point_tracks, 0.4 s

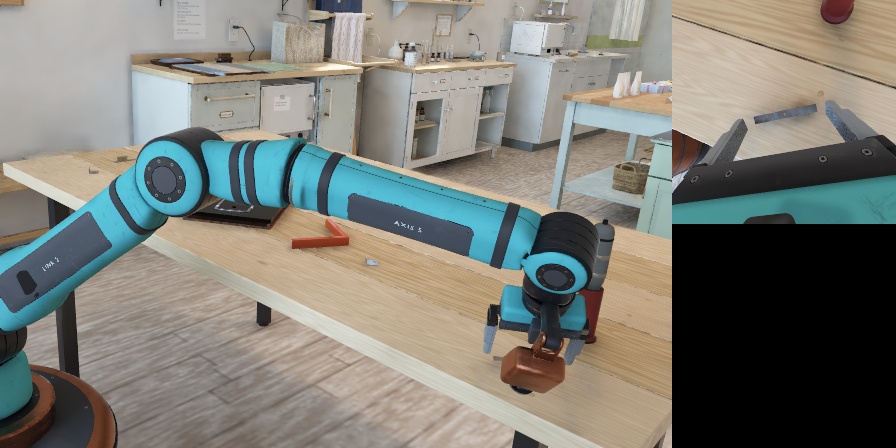R 292 191 1040, 1 69 73, 98 12 -13, 110. Base. Camera 1297, 7 -94 -32
0: (543.8, 300.7, 0.953)
1: (484.2, 342.5, 1.048)
2: (571.5, 355.0, 1.031)
base: (0.000, 0.000, 0.000)

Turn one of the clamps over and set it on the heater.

0: (542.5, 310.1, 0.957)
1: (483.0, 350.9, 1.052)
2: (570.2, 363.5, 1.035)
